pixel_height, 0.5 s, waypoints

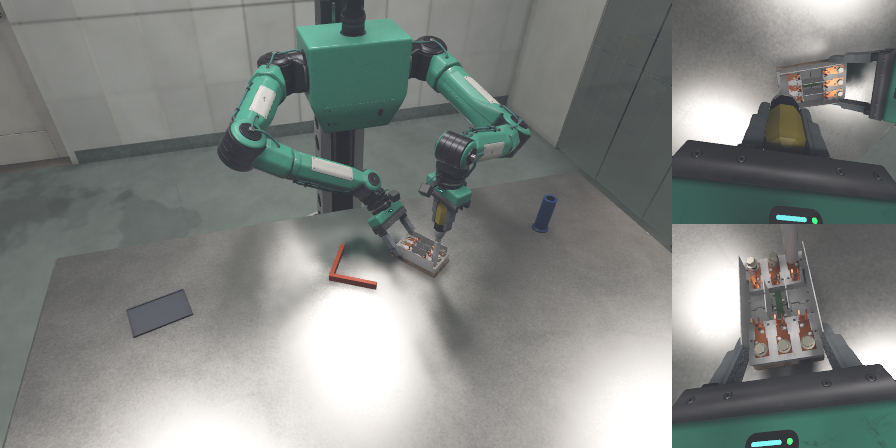R 196 916 976, 57 68 -46, -63 0 -77, 79. L 262 759 891, 0 100 0, -52 0 85, 33. Base. Camera 943, 0 65 76, 100 1 0

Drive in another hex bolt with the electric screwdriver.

R405245020501500502490 L442215203500501500467 B500500500
